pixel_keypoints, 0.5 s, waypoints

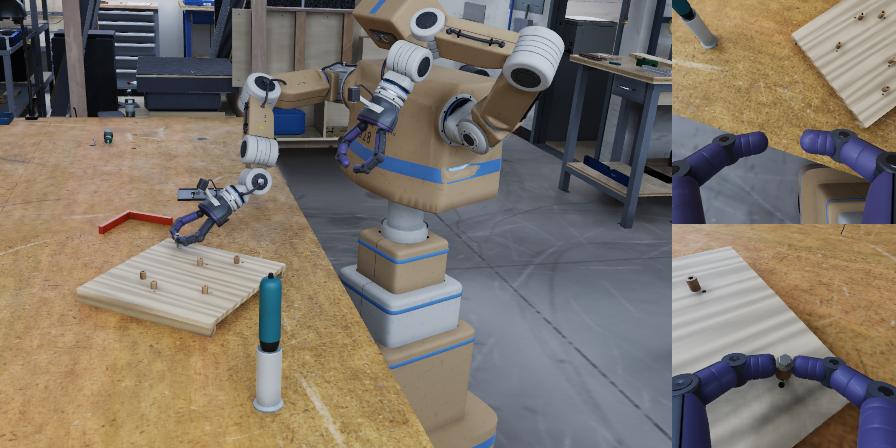R -368 38 1633, -75 59 -29, -55 -32 77, 9, tips 0 -13 130, 0 13 130. L 25 -101 1359, -48 87 2, -55 -32 77, 23, tips 0 20 130, 0 -19 131. Base. Camera 1440, 5 -93 -35

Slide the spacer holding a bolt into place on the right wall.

R381484503342532505338528501t500503499i500496498 L543336500507416498517422502t500500500i500500500 B500500500
